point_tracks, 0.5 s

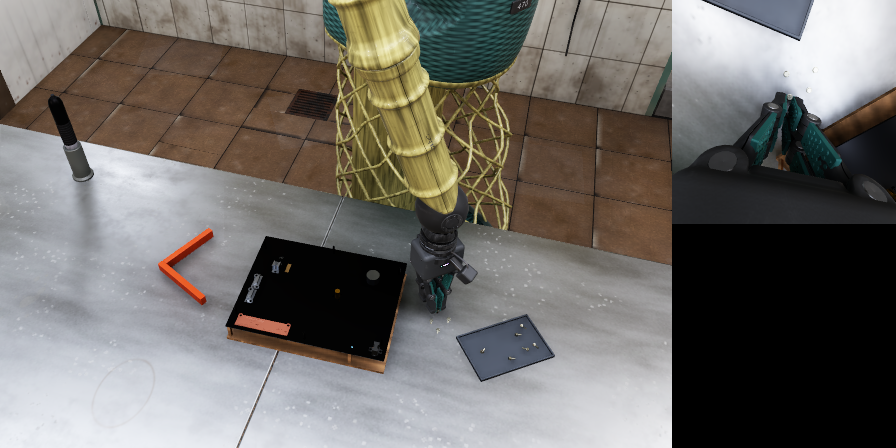R 182 137 1211, 4 71 70, -93 29 -24, 7. Base. Camera 1762, 0 -69 -73
0: (435.9, 252.1, 1.127)
1: (437.7, 293.3, 1.214)
2: (425.1, 297.8, 1.207)
base: (0.000, 0.000, 0.000)

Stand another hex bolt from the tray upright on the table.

0: (435.8, 253.5, 1.131)
1: (437.9, 294.4, 1.218)
2: (424.7, 299.2, 1.211)
